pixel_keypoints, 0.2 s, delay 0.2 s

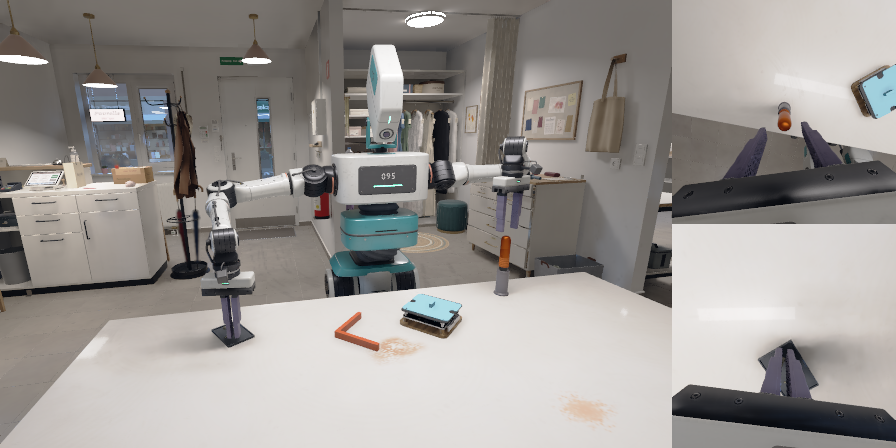R -277 293 959, 3 97 24, -100 3 -1, 8. L 567 8 1172, 2 97 24, -86 14 -49, 64. Base. Camera 535, -2 -97 -24

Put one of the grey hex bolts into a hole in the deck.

R397568480409629483402629489 L672448500661505500677499500 B500500500
